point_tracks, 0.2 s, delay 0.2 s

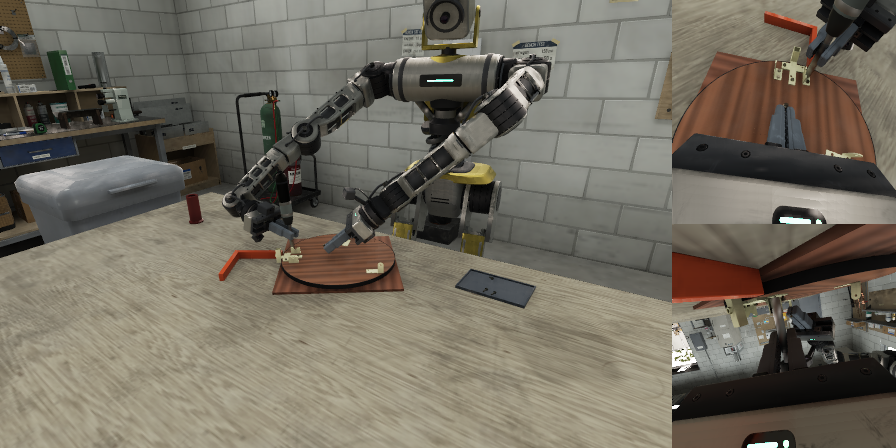R -116 25 1043, 81 39 -43, 56 -31 77, 11. L -16 58 1013, -76 59 28, 5 -37 93, 2. Base. Camera 481, -4 -93 -37
0: (257.3, 214.9, 1.095)
1: (286.9, 234.6, 1.032)
2: (294.4, 230.7, 1.055)
10: (365.5, 217.7, 0.979)
11: (329.0, 244.1, 1.023)
12: (328.4, 247.6, 1.003)
base: (0.000, 0.000, 0.000)

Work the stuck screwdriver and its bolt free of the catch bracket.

0: (255.8, 214.1, 1.094)
1: (285.6, 233.7, 1.031)
2: (292.1, 230.6, 1.051)
10: (365.4, 217.7, 0.979)
11: (328.8, 244.3, 1.022)
12: (328.3, 247.6, 1.003)
